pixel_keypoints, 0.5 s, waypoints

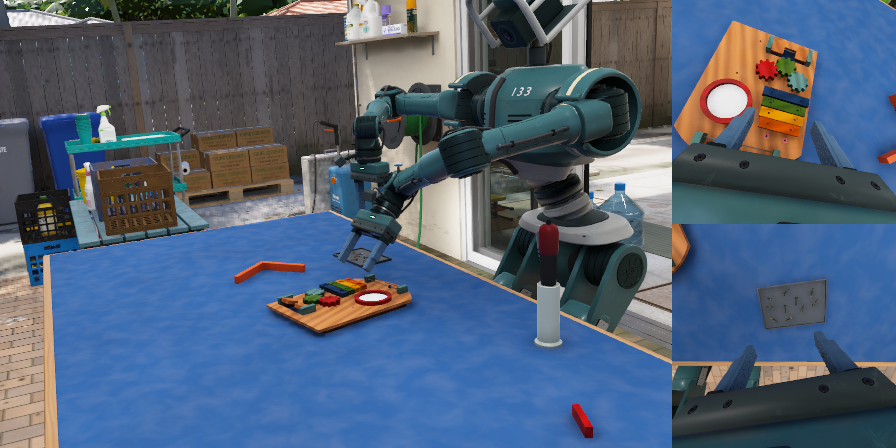R 95 -45 1794, 7 97 23, -59 -14 79, 81. L 45 85 1547, -50 84 -21, -63 -19 76, 78. Base. Camera 520, -7 -97 -23

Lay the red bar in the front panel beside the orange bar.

R532406500 L558479433516541429555565447
